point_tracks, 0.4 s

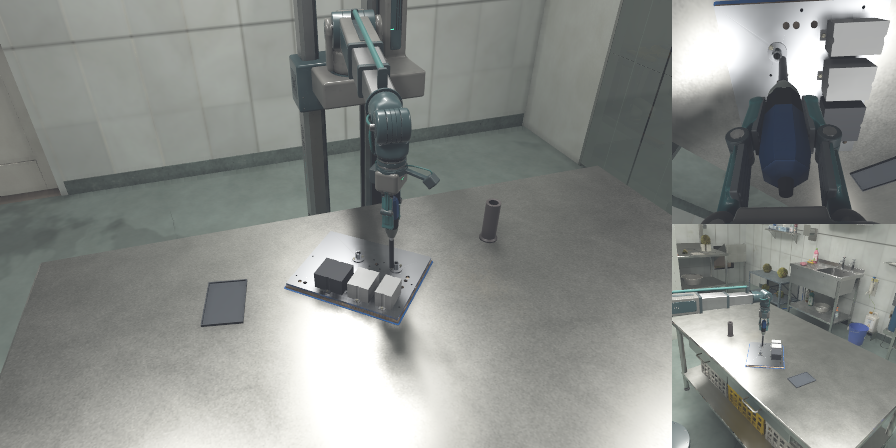R 127 -14 1170, 6 82 57, -45 53 -72, 30. Base. Camera 831, -4 -82 -57
0: (390.6, 171.1, 1.103)
1: (394.3, 211.5, 1.189)
2: (386.2, 222.7, 1.152)
base: (0.000, 0.000, 0.000)

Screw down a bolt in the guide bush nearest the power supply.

0: (390.6, 173.0, 1.105)
1: (393.4, 214.2, 1.187)
2: (386.9, 223.2, 1.159)
